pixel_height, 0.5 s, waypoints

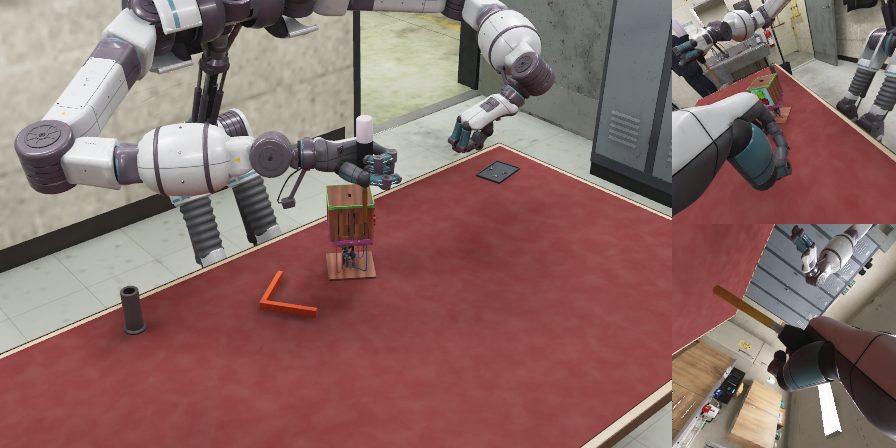R 106 793 1520, 81 2 -59, 59 1 81, 0, tips 47 75 129, 29 48 84, 8 48 83. L 304 983 1983, -22 97 11, 82 12 56, 0, tips 25 -50 133, 28 -65 136, 9 -54 86. Base. Camera 1180, -1 51 86, 100 2 0

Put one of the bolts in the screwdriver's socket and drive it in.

R397171388500500501500t499504498i501506489m501508489 L448164208505465524500t500497498i501503498m500500499 B500500500
